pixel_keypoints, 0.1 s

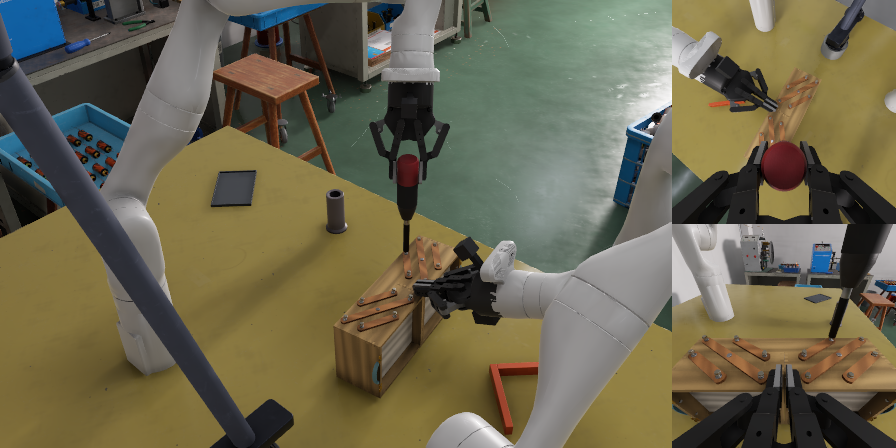R 156 108 1188, -75 0 66, 57 -51 64, 4. L 121 -92 1181, -2 99 13, -99 -4 12, 35. Camera 945, -4 -80 -60

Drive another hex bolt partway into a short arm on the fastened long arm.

R654603500586604499595590502 L573310501558417500583419501
